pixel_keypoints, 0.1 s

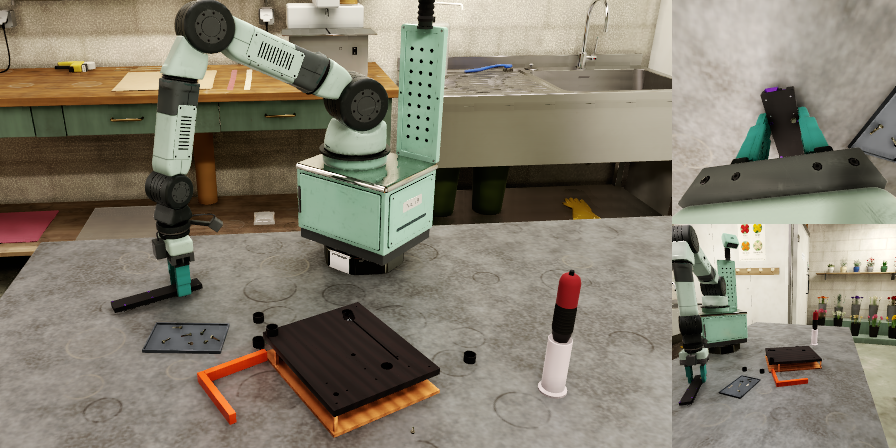R -337 132 1404, 1 91 41, 48 35 -80, 41. Camera 712, 0 -92 -40

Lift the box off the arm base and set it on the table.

R339515501342583498348598504
